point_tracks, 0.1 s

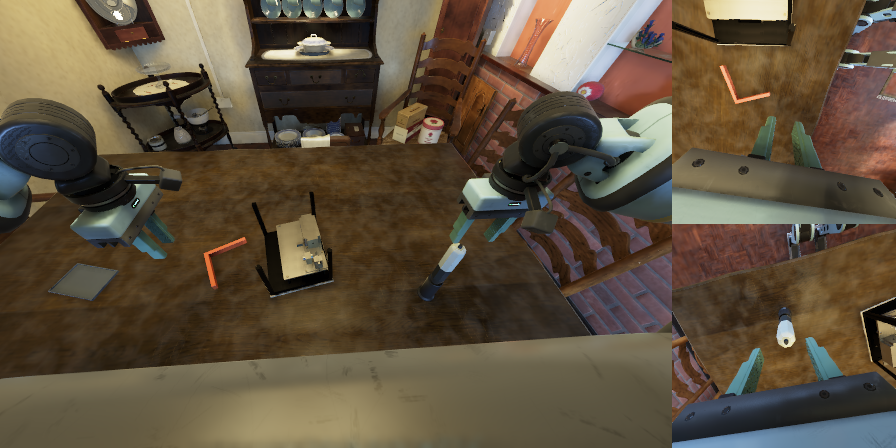R 265 21 431, 0 65 76, -100 5 -4, 60. L -321 39 412, 0 64 76, 6 76 -64, 24. Base. Camera 632, 0 -64 -77
0: (509.7, 185.6, 0.340)
1: (492.6, 233.0, 0.433)
2: (452.5, 235.0, 0.430)
10: (110.7, 196.1, 0.321)
11: (155.2, 254.3, 0.398)
12: (165.7, 234.5, 0.427)
base: (0.000, 0.000, 0.000)

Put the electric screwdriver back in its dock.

0: (528.6, 172.9, 0.315)
1: (506.3, 226.2, 0.408)
2: (463.7, 228.3, 0.404)
10: (110.7, 196.1, 0.320)
11: (155.2, 254.3, 0.398)
12: (165.7, 234.5, 0.426)
